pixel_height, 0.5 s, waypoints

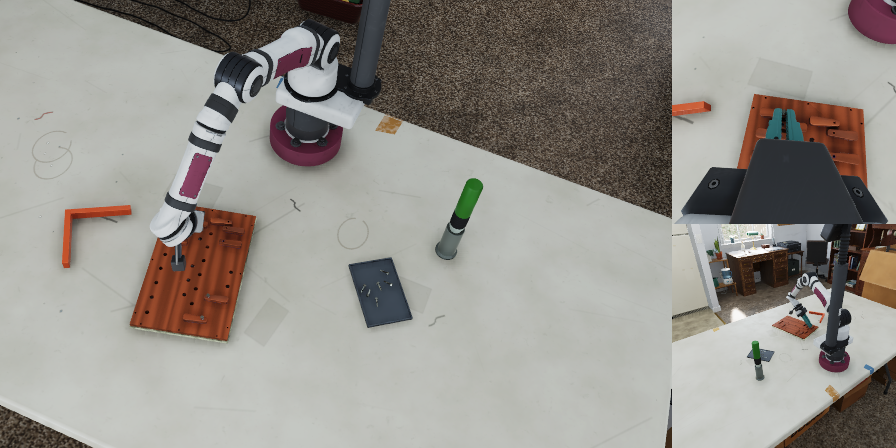R -175 1214 852, 1 76 65, 100 3 -5, 6. Camera 1255, 9 82 57, 99 -11 0

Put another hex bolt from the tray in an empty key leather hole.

R189214038500500500515
